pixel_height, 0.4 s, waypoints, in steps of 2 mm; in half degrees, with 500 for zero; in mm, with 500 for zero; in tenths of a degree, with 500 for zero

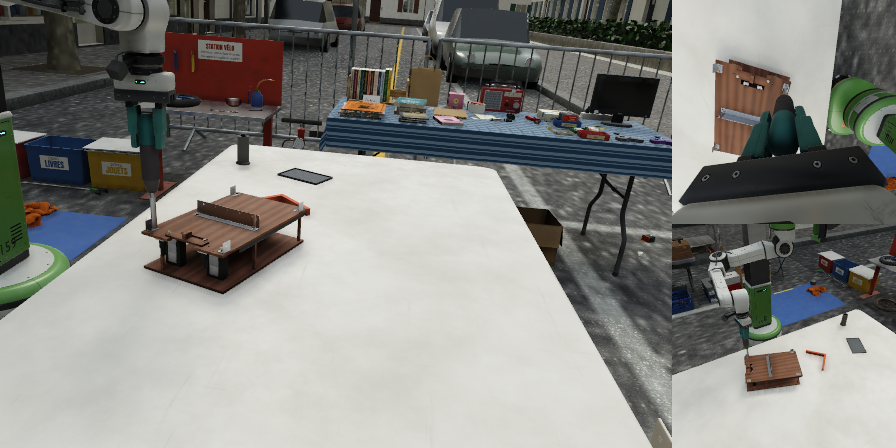R -328 250 1002, 1 100 -2, -100 1 0, 32. Base. Camera 1266, 2 36 93, 100 -7 0

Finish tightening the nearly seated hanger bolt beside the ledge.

R147138509500500501468 B500500500
